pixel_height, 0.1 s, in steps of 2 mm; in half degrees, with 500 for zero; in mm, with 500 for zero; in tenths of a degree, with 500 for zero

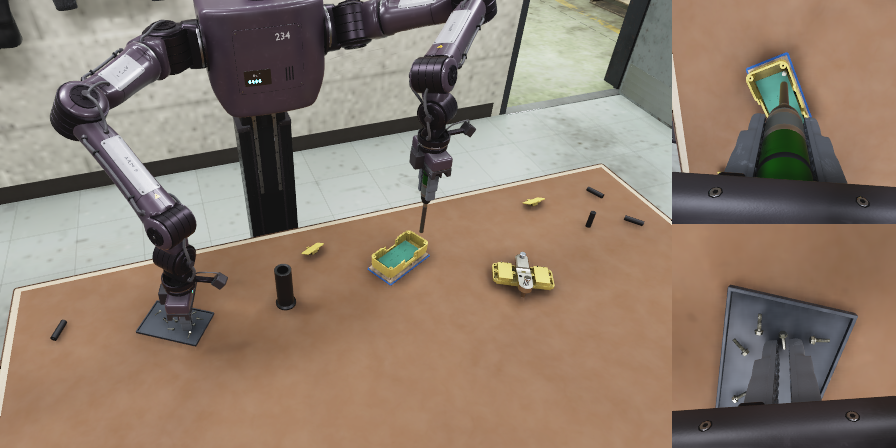R -344 960 784, -7 100 0, 6 0 -100, 8. L 204 759 1003, 0 100 1, 30 1 -95, 30. Base. Camera 1736, -1 65 76, 100 1 0

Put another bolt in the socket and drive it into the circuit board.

R186322387500500500492 L426189489500500500470 B500500500
